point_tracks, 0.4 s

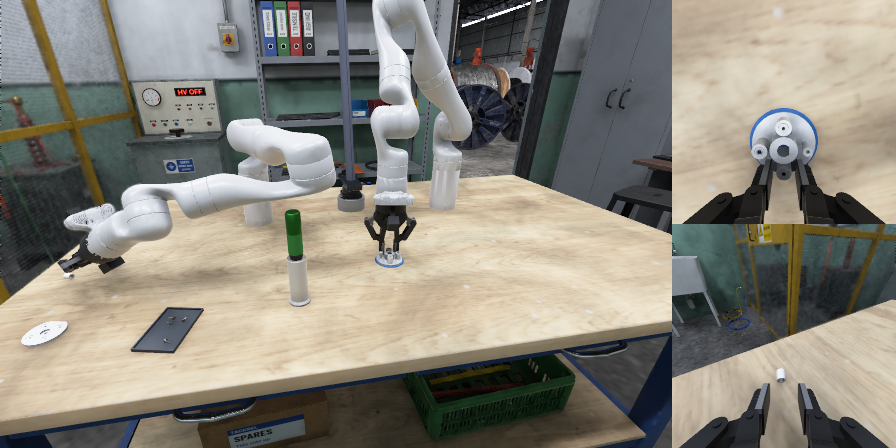R -591 87 726, -80 35 49, 36 -39 85, 30. L 139 55 821, 3 91 41, -100 -1 8, 24. Camera 415, -2 -91 -40
0: (102.7, 244.2, 0.666)
1: (68.8, 265.7, 0.705)
2: (91.3, 255.2, 0.747)
10: (389.9, 201.2, 0.772)
11: (379.4, 244.0, 0.823)
12: (396.4, 244.2, 0.819)

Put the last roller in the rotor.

0: (101.4, 242.8, 0.666)
1: (69.2, 266.2, 0.705)
2: (89.8, 253.9, 0.746)
10: (389.9, 197.8, 0.768)
11: (379.4, 241.0, 0.820)
12: (396.4, 241.2, 0.816)
